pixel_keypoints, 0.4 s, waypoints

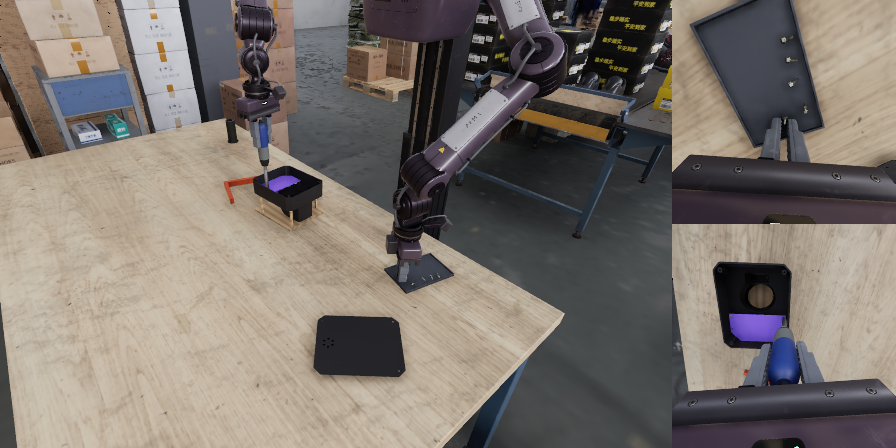R -202 -228 1037, -1 83 56, -59 45 -67, 30. L 161 125 931, -1 83 56, 5 56 -83, 7. Base. Camera 1394, 1 -83 -55

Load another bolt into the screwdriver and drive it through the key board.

R422310502429375492423378512 L570515500565582497563568503 B500500500
